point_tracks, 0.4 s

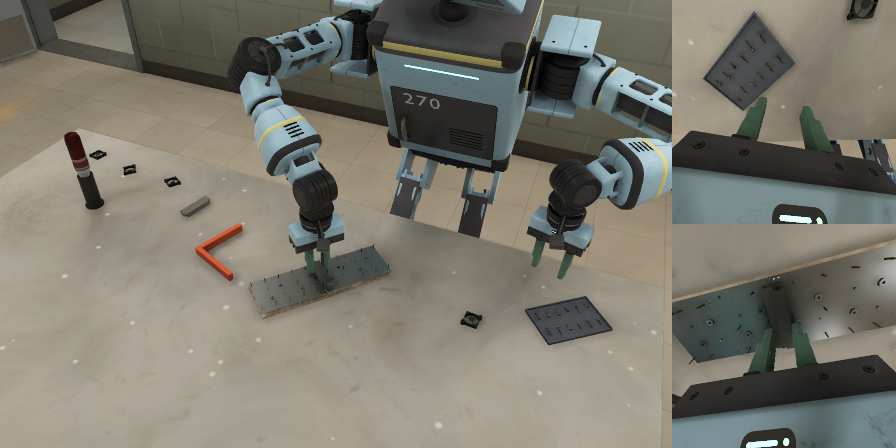R -41 92 1274, 0 77 64, -91 26 -31, 23. L 440 87 1169, 1 77 64, -76 -40 50, 45. Base. Camera 921, 0 -77 -64
0: (315.3, 223.1, 1.197)
1: (325.4, 261.3, 1.281)
2: (307.7, 266.8, 1.267)
10: (562.3, 220.3, 1.092)
11: (533.3, 258.4, 1.185)
12: (563.5, 272.3, 1.152)
base: (0.000, 0.000, 0.000)

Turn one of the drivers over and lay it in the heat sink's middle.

0: (315.6, 225.8, 1.201)
1: (320.9, 265.3, 1.281)
2: (312.7, 267.8, 1.275)
